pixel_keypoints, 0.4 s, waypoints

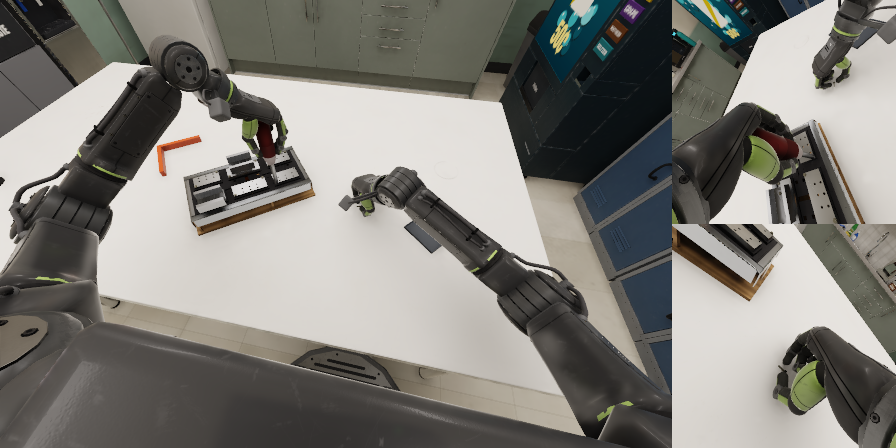R 68 -47 703, -2 52 85, -34 -81 48, 4, tips 17 33 106, 18 61 108, 6 43 74, -10 40 66, -21 39 60. L -151 -170 578, -4 55 83, -84 42 -33, 25, tips 16 -23 124, 24 -62 126, 6 -63 125, -10 -43 56, -22 -42 51. Base. Head 12 56. Camera 554, 0 -56 -83

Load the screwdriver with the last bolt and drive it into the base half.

R527431507524478509522471503t500500500i500500500m500500500r500500500l500500500 L423317512428394514439388505t502472492i497515495m500513495r500500499l501501501 B500500500
